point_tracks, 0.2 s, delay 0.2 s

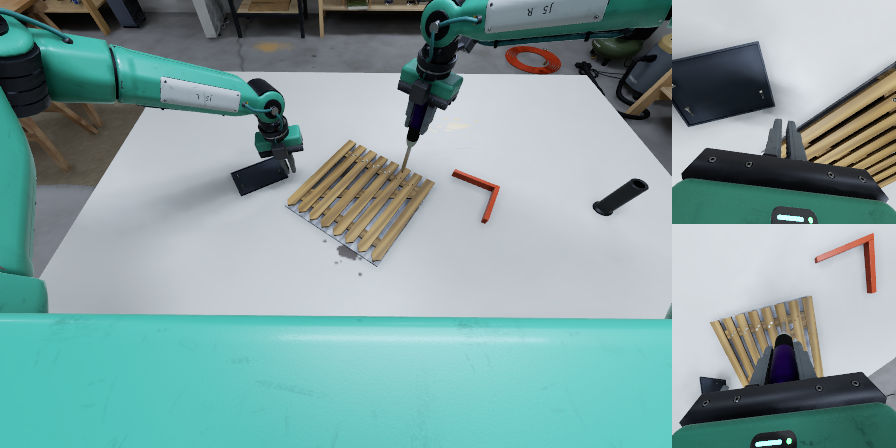R 185 -229 607, 1 52 86, 76 55 -34, 29. L -129 -157 742, 12 51 85, 98 -17 -4, 7. Base. Camera 608, 0 -52 -86
0: (431.7, 70.8, 0.504)
1: (406.5, 119.0, 0.615)
2: (425.0, 128.1, 0.599)
10: (275.5, 133.0, 0.640)
11: (293.7, 166.2, 0.742)
12: (284.2, 168.0, 0.743)
base: (0.000, 0.000, 0.000)

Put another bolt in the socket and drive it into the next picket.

0: (431.9, 70.3, 0.503)
1: (412.0, 121.3, 0.610)
2: (419.5, 125.1, 0.603)
10: (273.1, 132.1, 0.652)
11: (286.9, 164.0, 0.759)
12: (278.1, 168.5, 0.751)
